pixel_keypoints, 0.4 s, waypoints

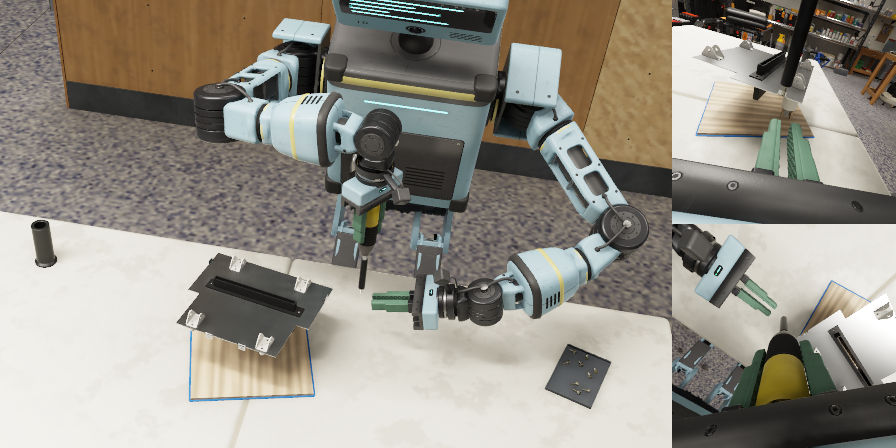R 58 13 1605, -7 79 61, -70 40 -59, 35. L 83 153 1716, -98 1 21, 16 -61 77, 9. Base. Camera 1291, 7 -79 -60

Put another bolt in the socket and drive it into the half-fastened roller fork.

R481421482486496481468510484 L641617487583617498582633504 B500500500
